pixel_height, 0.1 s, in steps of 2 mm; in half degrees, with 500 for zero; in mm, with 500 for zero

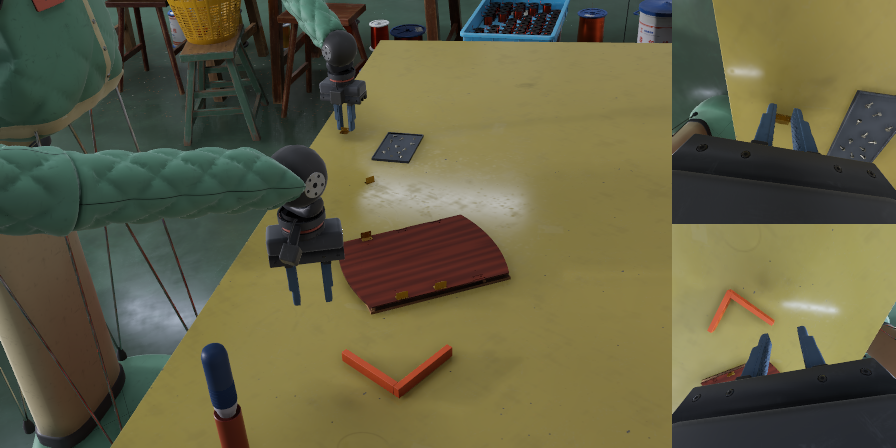R -101 723 939, 0 100 -1, -100 0 -7, 38. L -51 858 1823, 0 100 0, 91 0 -42, 22. Camera 1655, -5 54 84, 100 9 0

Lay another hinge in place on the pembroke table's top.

R312292467501501500495 L345124399500500500478
